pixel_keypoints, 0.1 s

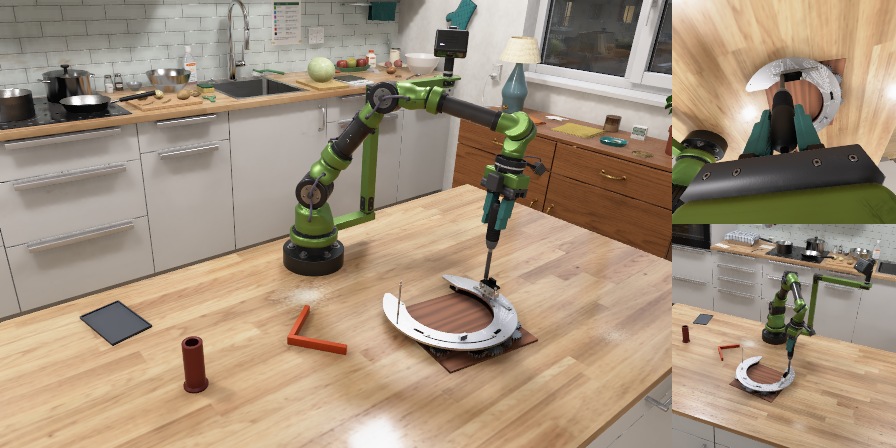R 368 -7 1282, -15 93 34, 54 37 -76, 31. Camera 747, 3 -91 -42

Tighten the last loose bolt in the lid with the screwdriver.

R669425502652495493659500511
